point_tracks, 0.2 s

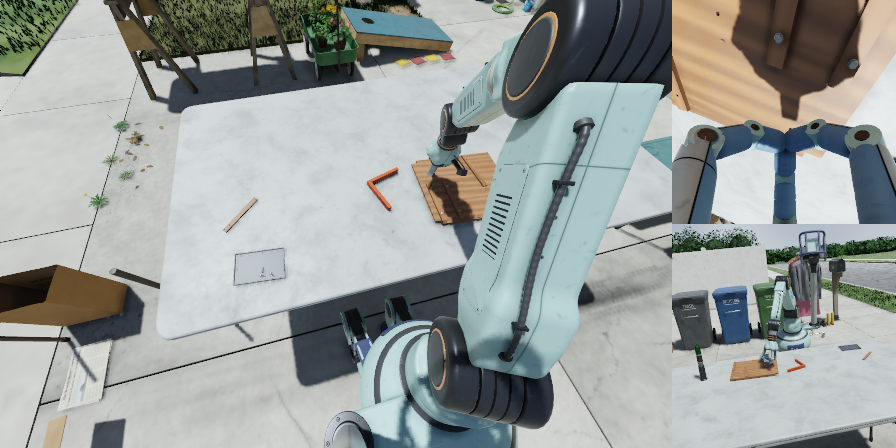R 346 -201 776, 20 21 96, -98 -3 21, 0, tips 0 -7 132, 7 4 133, -7 5 132. Base. Head -14 62. Camera 650, 0 -47 -88
0: (444.2, 146.5, 0.661)
1: (438.0, 165.0, 0.774)
2: (431.8, 165.1, 0.778)
3: (0.000, -0.007, 0.132)
4: (0.007, 0.004, 0.133)
5: (-0.007, 0.005, 0.132)
base: (0.000, 0.000, 0.000)
head: (-0.245, 1.081)

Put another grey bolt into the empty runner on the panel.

0: (452.6, 143.0, 0.667)
1: (446.0, 161.8, 0.780)
2: (439.8, 161.8, 0.784)
3: (0.000, -0.006, 0.132)
4: (0.001, 0.001, 0.127)
5: (-0.004, 0.004, 0.130)
head: (-0.247, 1.079)
